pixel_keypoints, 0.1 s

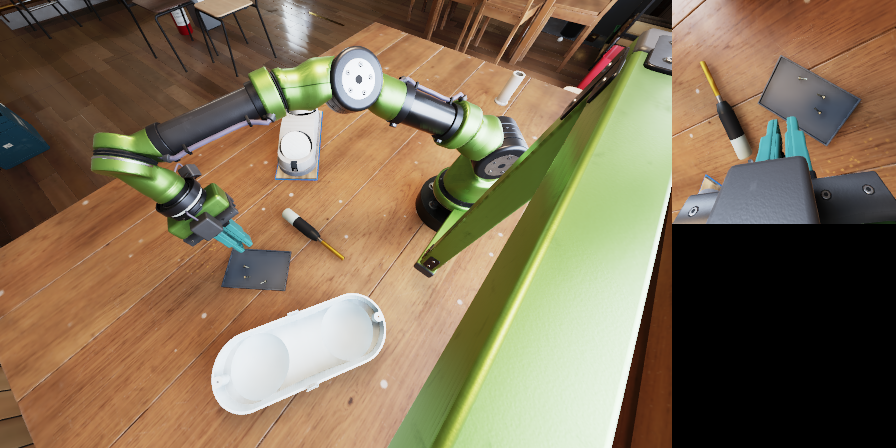R -191 36 453, 35 54 77, -79 61 -8, 9. Camera 527, 0 -47 -88

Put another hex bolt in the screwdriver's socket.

R356485511408526523396544508
